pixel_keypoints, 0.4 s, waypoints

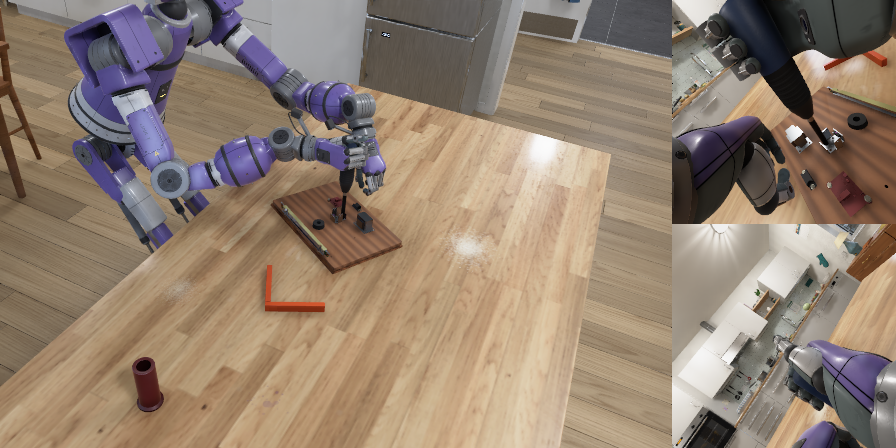R 87 -193 1432, 94 -21 27, 34 56 -75, 0, tips 66 95 80, 22 39 79, 5 37 77, -11 35 74. L 75 -87 1558, -8 78 62, -43 -59 69, 2, tips 17 -34 106, 18 -59 108, 6 -43 74, -10 -40 66. Base. Camera 1717, 8 -78 -62

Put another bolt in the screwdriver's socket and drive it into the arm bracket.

R488396500533381500536386500t498500500i500501493m500502494r501502496 L532392501525446502530454499t500500500i500500500m500500499r500500500 B500500500
